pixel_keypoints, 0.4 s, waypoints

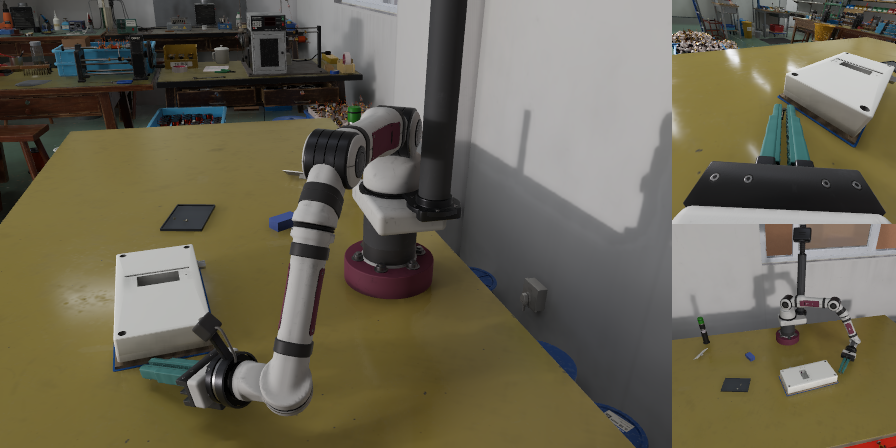R -259 205 806, -83 6 56, 50 -37 78, 6. Camera 1303, 0 -91 -41

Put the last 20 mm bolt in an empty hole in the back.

R378730503314724505324712499
